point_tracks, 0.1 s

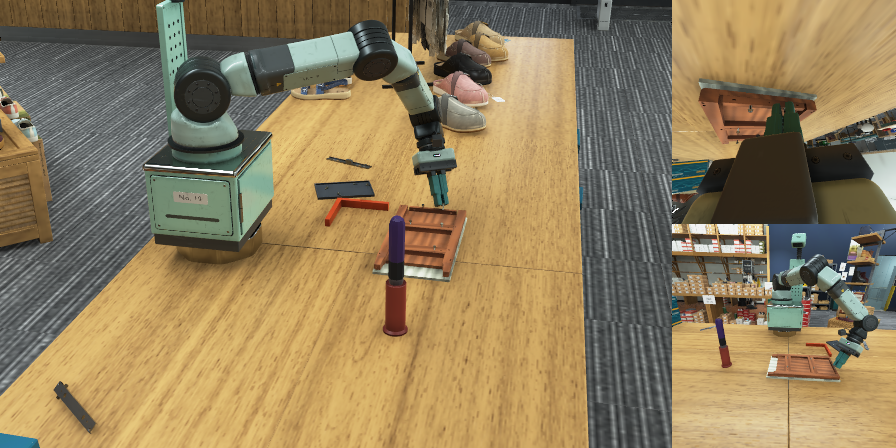R 255 -56 2128, 16 98 -12, 96 -13 24, 6. Camera 901, -1 -90 -43
0: (431.6, 151.8, 2.142)
1: (435.1, 200.5, 2.125)
2: (445.1, 199.2, 2.132)

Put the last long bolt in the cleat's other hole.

0: (431.8, 152.0, 2.144)
1: (435.9, 200.6, 2.127)
2: (444.9, 199.4, 2.133)
